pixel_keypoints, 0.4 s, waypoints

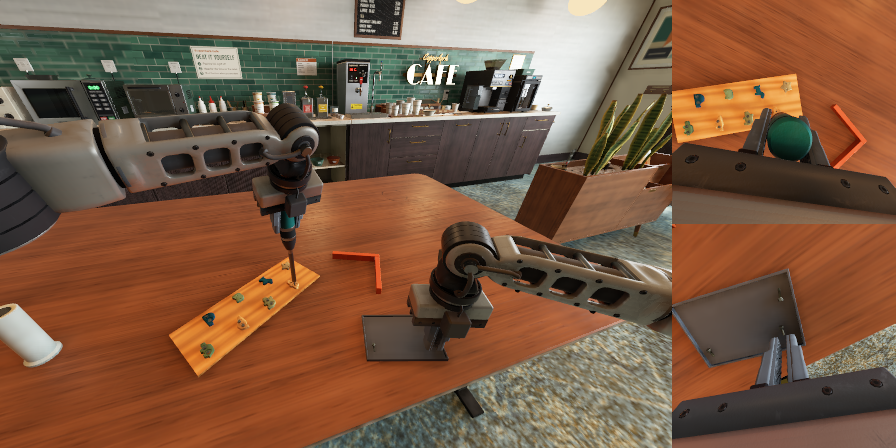R 177 213 425, 0 86 51, 100 2 -3, 8. L -103 0 487, -20 60 77, 86 -26 43, 32. Base. Head -10 31. Camera 431, 0 -86 -51

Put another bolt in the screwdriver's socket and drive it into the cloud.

R612608519586677512605676516 L452434498459494494439502503 B500500500
